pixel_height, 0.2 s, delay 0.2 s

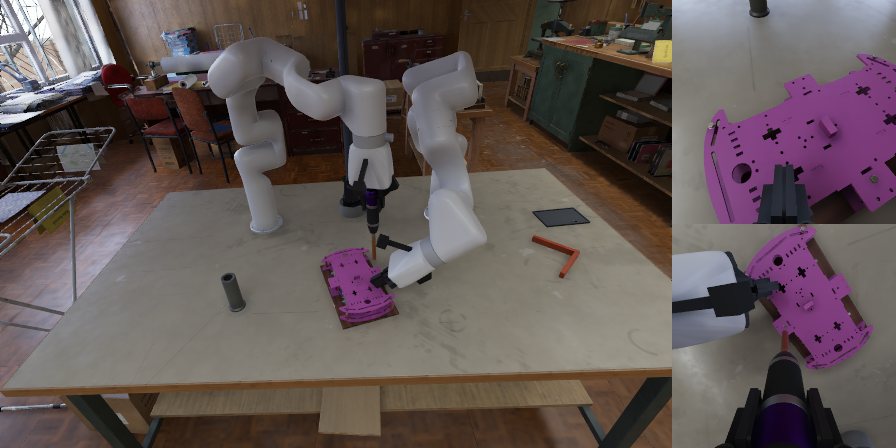R 56 441 754, 2 100 -1, -93 2 36, 31. L 66 632 672, -76 63 15, 21 2 98, 0. Camera 724, -4 55 83, 100 8 0

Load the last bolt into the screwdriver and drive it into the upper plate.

R374202287501500488469 L405264112506502481508
